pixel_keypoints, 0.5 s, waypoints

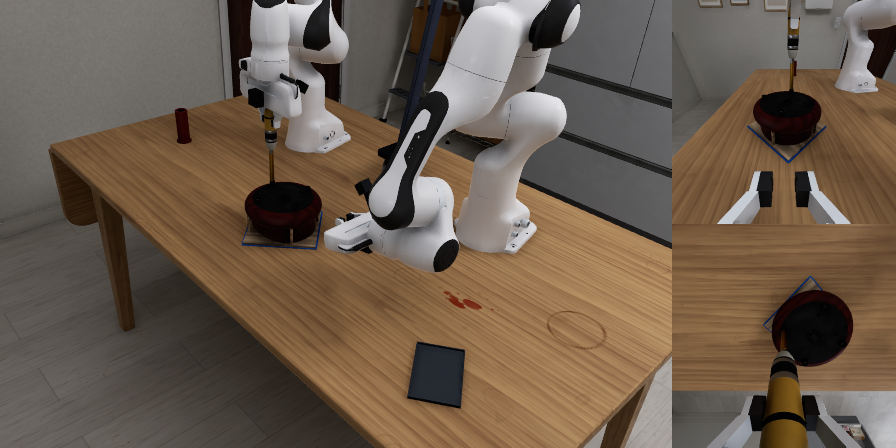R -159 -253 1502, -5 85 52, 66 42 -63, 29. L 24 -9 1362, -65 -24 72, 75 -33 57, 18. Camera 859, 3 -85 -53

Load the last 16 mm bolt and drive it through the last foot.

R434271502432342496437345508 L548514500516489500503497500
